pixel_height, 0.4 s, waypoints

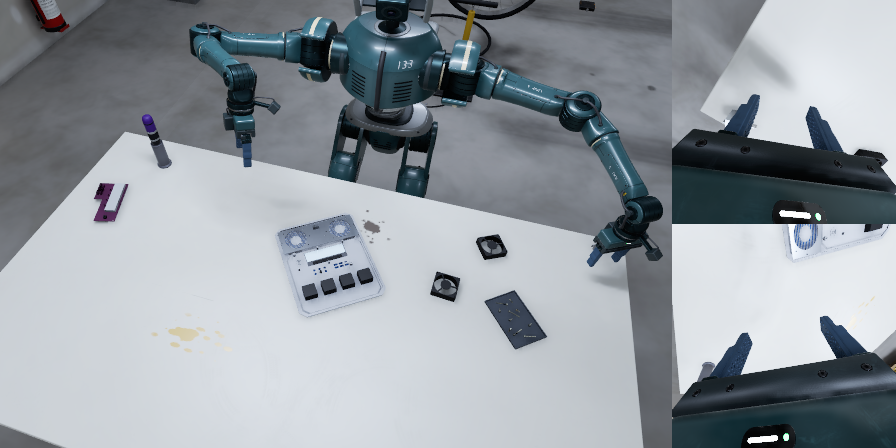R -248 868 933, -7 97 -23, 33 -19 -92, 94. L 735 1063 720, 0 100 0, -98 0 -21, 64. Base. Camera 1136, 0 78 62, 100 0 0

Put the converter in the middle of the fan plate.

R243152268500500500500 L607249084 B499500500
